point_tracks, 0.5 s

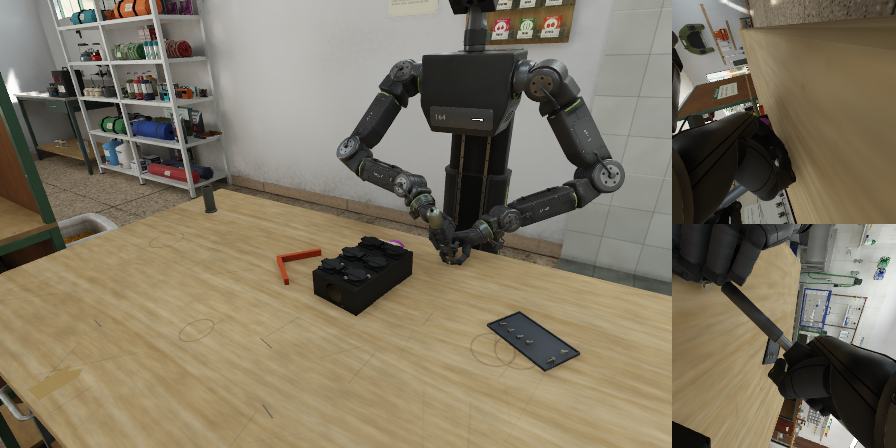R 252 66 977, -24 88 -40, 93 8 -37, 0, tips 30 53 86, 17 29 61, 5 26 63, -7 22 60, -18 23 59. L 312 111 1092, -46 79 -39, 82 21 -53, 0, tips 15 -35 90, 16 -45 91, 6 -37 56, -9 -35 50, -18 -34 46. Base. Camera 577, -5 -91 -42
0: (443.6, 207.5, 1.025)
1: (433.3, 249.4, 0.980)
2: (441.6, 250.2, 0.973)
3: (0.030, 0.053, 0.086)
4: (0.017, 0.029, 0.061)
5: (0.005, 0.026, 0.063)
6: (-0.007, 0.022, 0.060)
7: (-0.018, 0.023, 0.059)
10: (463.0, 228.6, 1.139)
11: (452.0, 264.4, 1.087)
12: (444.9, 262.5, 1.097)
13: (0.015, -0.035, 0.090)
14: (0.016, -0.045, 0.091)
15: (0.006, -0.037, 0.056)
16: (-0.009, -0.035, 0.050)
17: (-0.018, -0.034, 0.046)
base: (0.000, 0.000, 0.000)

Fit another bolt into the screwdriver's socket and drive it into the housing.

0: (443.7, 207.2, 1.025)
1: (433.3, 249.1, 0.980)
2: (441.6, 249.9, 0.973)
3: (0.028, 0.056, 0.085)
4: (0.016, 0.036, 0.044)
5: (0.005, 0.038, 0.046)
6: (-0.009, 0.037, 0.045)
7: (-0.018, 0.035, 0.037)
10: (463.0, 228.7, 1.139)
11: (451.9, 264.6, 1.086)
12: (444.9, 262.7, 1.097)
13: (0.016, -0.038, 0.088)
14: (0.017, -0.042, 0.090)
17: (-0.017, -0.034, 0.045)
